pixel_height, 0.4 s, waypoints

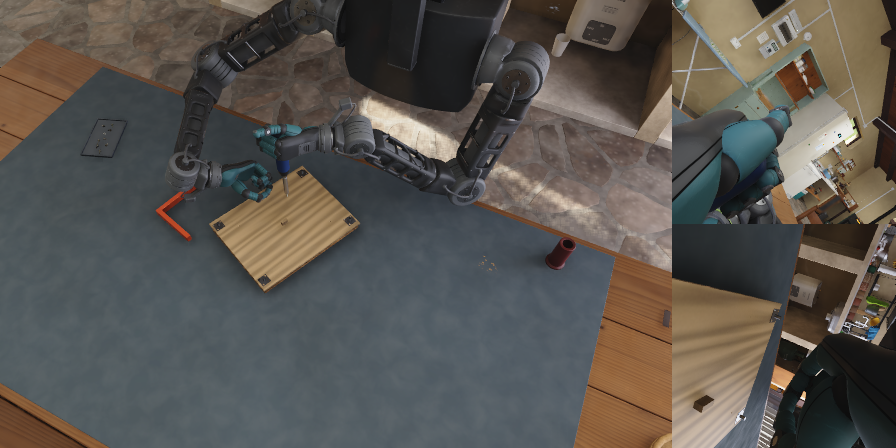R -165 1052 766, 81 37 -44, 41 16 90, 0, tips 18 40 106, 20 51 107, 7 44 68, -10 41 61. L -172 824 790, -86 -4 52, 51 5 86, 0, tips 54 -100 78, 22 -39 75, 5 -39 76, -11 -36 74. Base. Camera 1172, 0 84 54, 100 0 0

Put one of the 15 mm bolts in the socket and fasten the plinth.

R245179110478482550500t500497501i499506501m499500506r500499505 L239128330488516512500t500500500i501498496m500497495r500499497 B500500500
